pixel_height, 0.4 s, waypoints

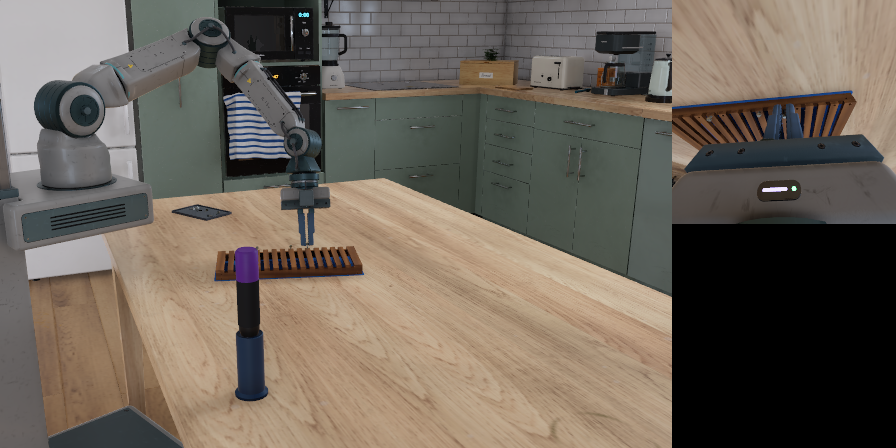R -67 473 1569, 4 96 -29, 99 -1 12, 6. Base. Camera 513, 0 27 96, 100 0 0

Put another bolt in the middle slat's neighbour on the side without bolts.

R306240037484500498494 B500500500
